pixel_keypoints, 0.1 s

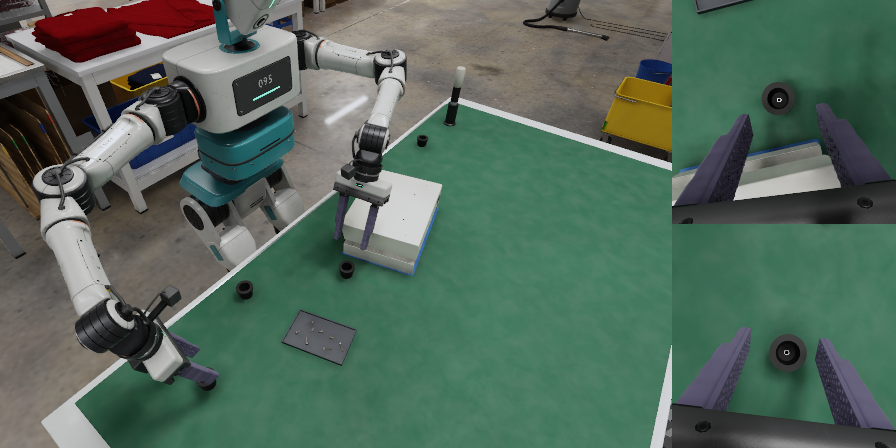R -270 279 823, 28 50 82, 67 51 -54, 64. L 38 38 1035, -18 89 42, -88 -34 33, 64. Base. Camera 840, 0 -73 -68

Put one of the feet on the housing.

R324687494350691493371736492 L520475501496530502526547501 B500500500
